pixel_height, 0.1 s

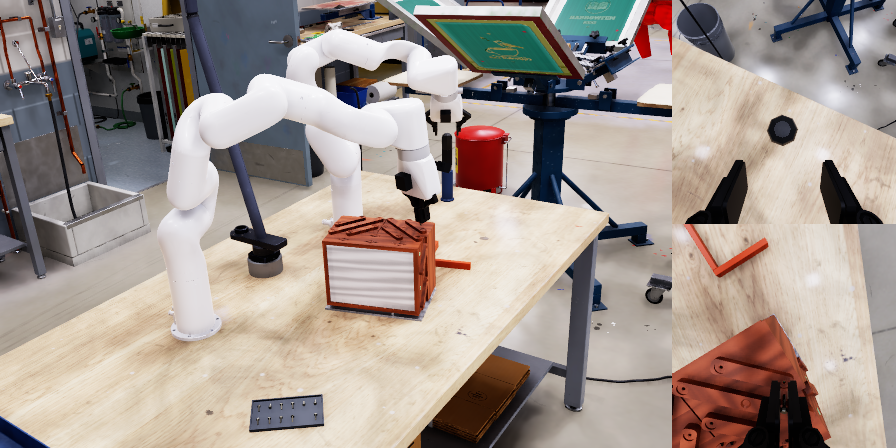R 166 656 1596, 11 99 7, 63 -2 -77, 6. L 322 637 2252, 9 87 49, 98 0 -18, 62. Camera 907, -3 39 92, 100 7 0

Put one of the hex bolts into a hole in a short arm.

R422212246500500500494 L446127270
